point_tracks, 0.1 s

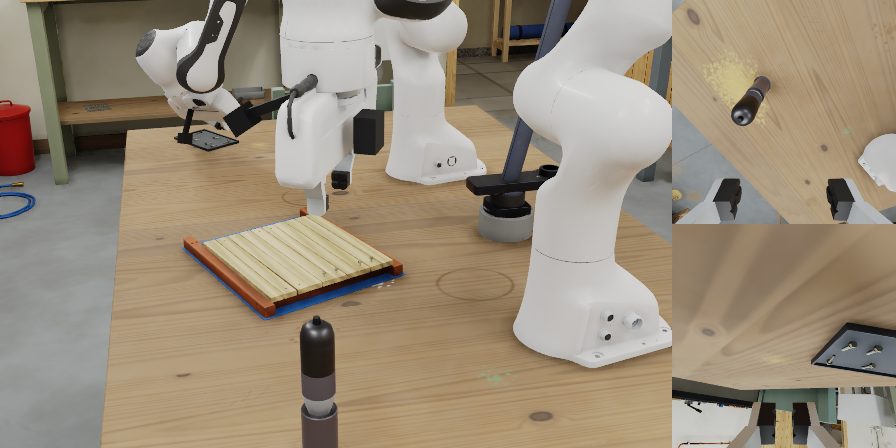R -274 -237 1946, 49 54 68, -76 -13 64, 11. L -6 -36 825, 2 92 40, 31 -38 87, 60. Camera 625, -2 -92 -40
0: (189.6, 91.0, 1.864)
1: (224.5, 124.1, 1.936)
2: (215.8, 123.5, 1.956)
10: (326.8, 70.0, 0.778)
11: (341.2, 174.6, 0.860)
12: (316.0, 201.5, 0.791)

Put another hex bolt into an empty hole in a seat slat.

0: (183.2, 91.7, 1.911)
1: (219.4, 121.4, 1.985)
2: (211.6, 119.9, 2.006)
10: (326.8, 70.0, 0.778)
11: (341.1, 174.5, 0.860)
12: (315.9, 201.5, 0.791)
